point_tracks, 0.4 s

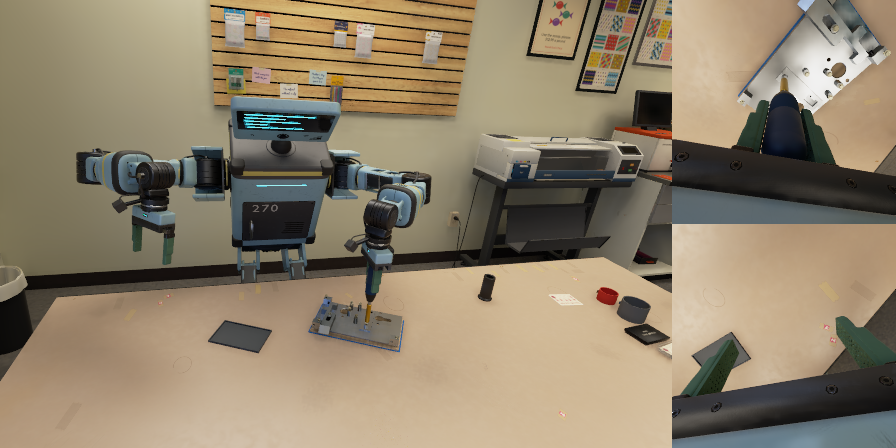R -488 77 1035, -16 96 23, -86 -25 44, 110. L 101 168 1089, -8 93 37, -26 -38 89, 34. Base. Camera 731, 7 -92 -38
0: (153.1, 208.2, 1.007)
1: (167.2, 259.2, 1.006)
2: (135.1, 245.4, 1.063)
10: (376.3, 244.4, 1.044)
11: (368.0, 278.5, 1.113)
12: (374.7, 288.4, 1.065)
base: (0.000, 0.000, 0.000)

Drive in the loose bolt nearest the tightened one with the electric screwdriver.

0: (153.0, 208.2, 1.007)
1: (167.1, 259.1, 1.006)
2: (135.1, 245.3, 1.063)
10: (376.1, 243.0, 1.043)
11: (369.9, 280.2, 1.096)
12: (372.4, 283.9, 1.078)
